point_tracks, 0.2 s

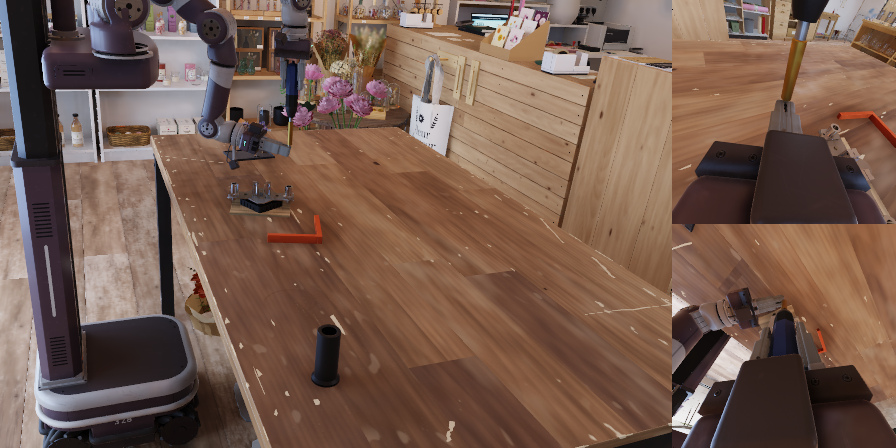R -118 -378 1713, -7 90 42, 99 12 -11, 34. L -142 -208 1787, 95 32 -4, -17 39 -91, 3. Base. Camera 1426, 7 -91 -40
0: (293.2, 37.8, 1.663)
1: (281.8, 82.4, 1.716)
2: (301.3, 84.3, 1.710)
10: (244.6, 136.2, 1.792)
11: (283.7, 150.5, 1.777)
12: (285.6, 148.2, 1.797)
base: (0.000, 0.000, 0.000)

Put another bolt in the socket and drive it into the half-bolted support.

0: (293.0, 37.1, 1.661)
1: (283.3, 81.8, 1.714)
2: (299.2, 83.5, 1.709)
10: (244.6, 135.9, 1.791)
11: (283.8, 149.9, 1.777)
12: (285.5, 147.9, 1.796)
